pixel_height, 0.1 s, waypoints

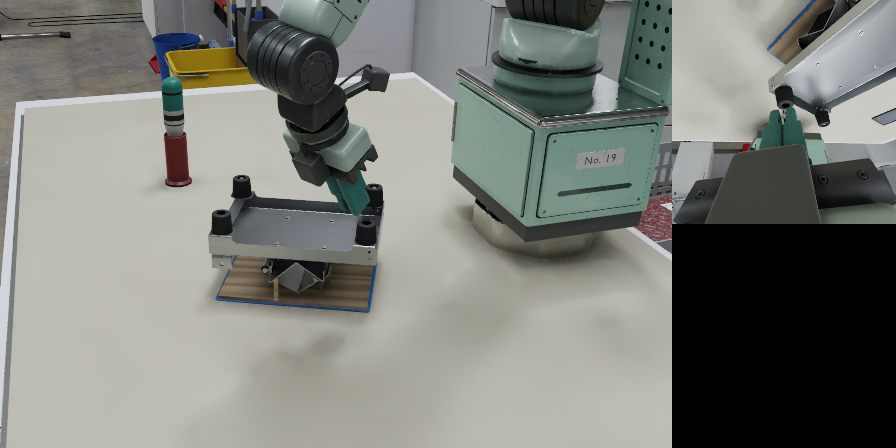R 29 423 911, 31 87 38, -75 -2 67, 6. Camera 591, 1 45 89, 100 -2 0

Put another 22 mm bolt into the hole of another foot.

R358203156500499501494
